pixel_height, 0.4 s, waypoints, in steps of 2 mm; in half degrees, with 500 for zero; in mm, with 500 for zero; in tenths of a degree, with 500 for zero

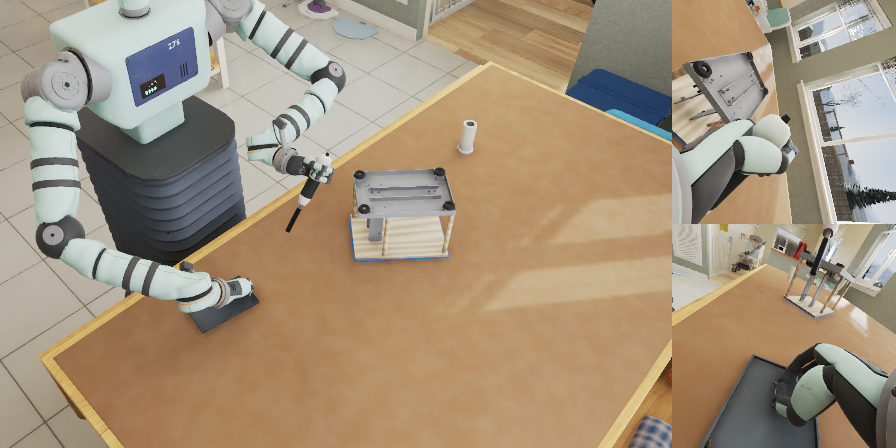R -221 1131 854, -15 93 35, 92 0 39, 0, tips 15 34 89, 16 45 90, 6 38 53. L -15 857 962, 33 -34 -88, -87 -47 -15, 0, tips 30 -55 85, 16 -29 60, 5 -28 60. Base. Camera 1892, 1 72 69, 100 -1 0

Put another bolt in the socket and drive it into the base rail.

R236295381500534499500t501505498i501495498m500500500 L322195490478502526500t498491494i501491480m500489487 B500500500
